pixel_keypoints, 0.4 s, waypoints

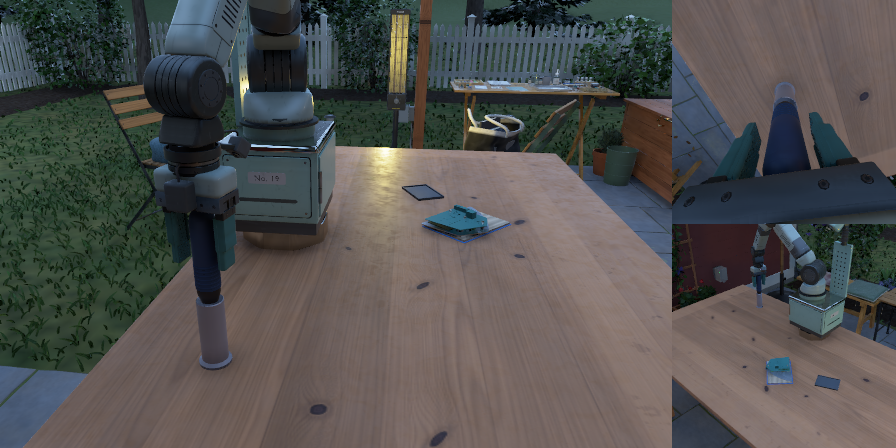R -180 42 716, 0 93 38, 94 13 -31, 60. Camera 1241, 0 -93 -38

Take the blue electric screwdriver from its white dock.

R359418500355541491380548509
